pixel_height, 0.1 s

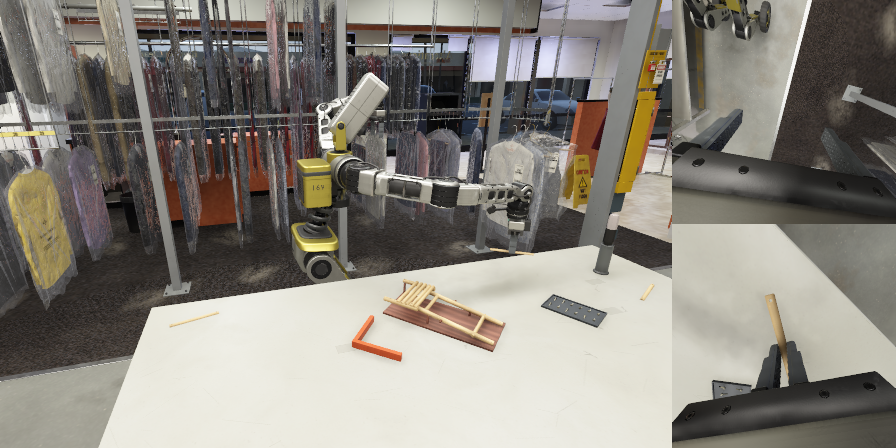R 611 535 1199, 2 100 0, 40 -1 91, 11. L 209 214 1987, 0 100 0, -26 0 97, 110. Base. Camera 630, -1 34 94, 100 2 0

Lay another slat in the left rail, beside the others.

R511245110499512498499 L376133416
